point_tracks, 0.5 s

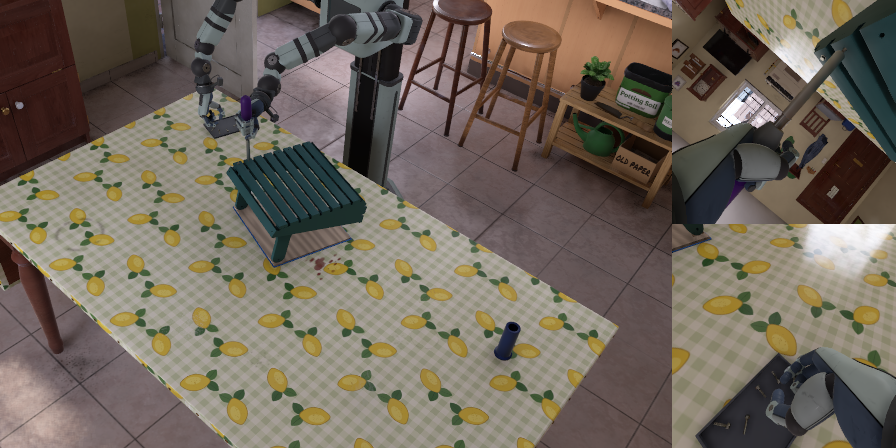R -415 -367 2403, 60 55 58, -63 77 -9, 3, tips 14 28 91, 15 51 92, 6 36 62, -8 34 55. L -240 -251 1908, 31 75 -58, 95 -24 19, 0, tips 29 -52 87, 17 -30 59, 4 -29 59, -8 -26 55. Base. Camera 1449, 7 -72 -69
0: (195.0, 98.7, 2.333)
1: (221.2, 118.3, 2.404)
2: (217.1, 123.2, 2.402)
3: (0.014, 0.028, 0.091)
4: (0.015, 0.051, 0.092)
5: (0.006, 0.036, 0.062)
6: (-0.008, 0.034, 0.055)
10: (241.3, 107.3, 1.977)
11: (254.3, 134.1, 1.910)
12: (247.4, 135.6, 1.906)
13: (0.029, -0.052, 0.087)
14: (0.017, -0.030, 0.059)
15: (0.004, -0.029, 0.059)
16: (-0.008, -0.026, 0.055)
base: (0.000, 0.000, 0.000)

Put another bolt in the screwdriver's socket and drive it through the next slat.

0: (195.1, 98.6, 2.334)
1: (221.2, 118.3, 2.404)
2: (217.1, 123.1, 2.402)
10: (241.4, 109.1, 1.982)
11: (254.3, 135.9, 1.914)
12: (247.5, 137.4, 1.911)
13: (0.029, -0.054, 0.086)
14: (0.018, -0.038, 0.048)
15: (0.004, -0.038, 0.049)
16: (-0.008, -0.035, 0.044)
